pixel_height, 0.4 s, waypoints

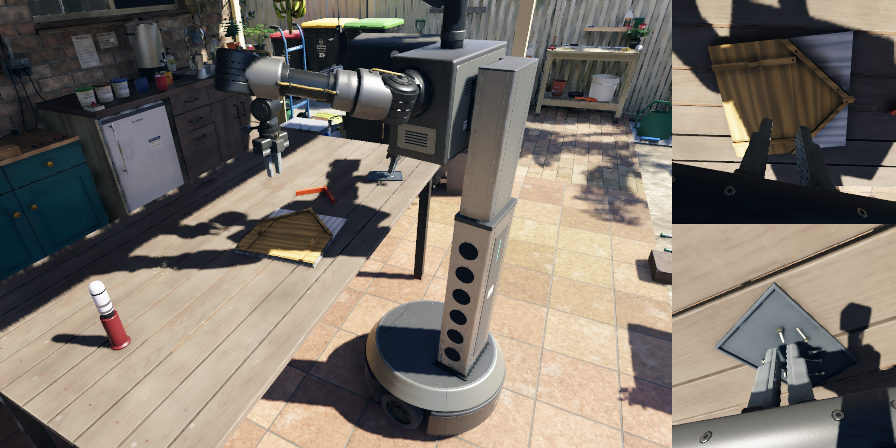R 215 734 1667, -25 95 19, -59 0 -81, 8. L -220 528 1224, 0 100 0, 63 0 78, 25. Base. Camera 767, -2 51 86, 100 4 0

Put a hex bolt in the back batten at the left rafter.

R390173019499498500501 L273171239 B500500500
